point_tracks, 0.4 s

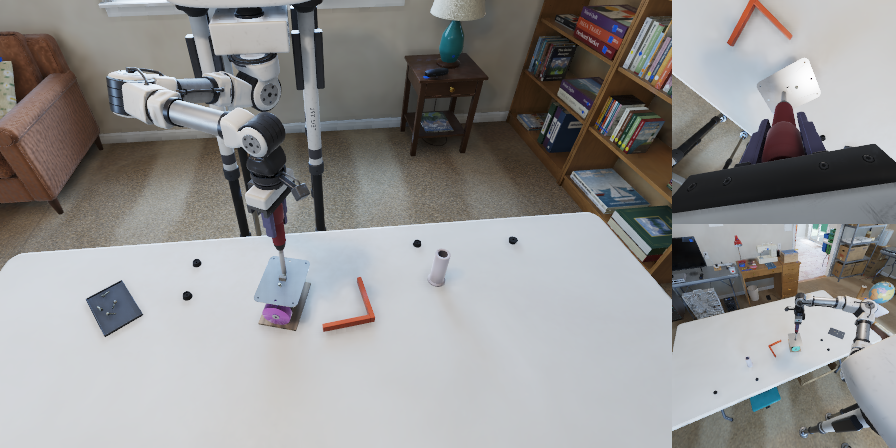R -130 2 852, 1 73 69, -42 63 -66, 37. Base. Camera 851, -1 -73 -69
0: (268.7, 180.2, 0.770)
1: (282.3, 216.2, 0.871)
2: (268.9, 232.4, 0.834)
base: (0.000, 0.000, 0.000)

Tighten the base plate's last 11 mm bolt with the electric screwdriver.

0: (263.5, 177.2, 0.767)
1: (275.1, 219.5, 0.854)
2: (270.2, 225.4, 0.840)
